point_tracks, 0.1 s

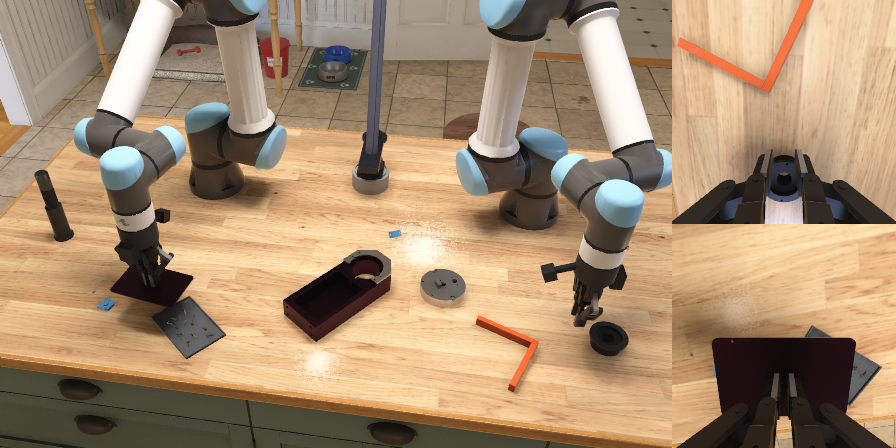R -390 107 1322, 0 77 64, 94 21 -25, 7. L 484 173 1248, 0 77 64, 11 -63 77, 24. Camera 1025, -1 -77 -64
0: (137.5, 230.4, 1.246)
1: (143.4, 272.5, 1.326)
2: (154.7, 275.4, 1.319)
10: (595.1, 266.6, 1.171)
11: (577.3, 302.5, 1.265)
12: (581.3, 318.9, 1.231)

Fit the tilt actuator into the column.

0: (161.1, 228.8, 1.242)
1: (167.3, 272.0, 1.321)
2: (176.3, 273.2, 1.318)
10: (620.8, 275.1, 1.153)
11: (601.8, 311.0, 1.246)
12: (605.0, 327.7, 1.213)
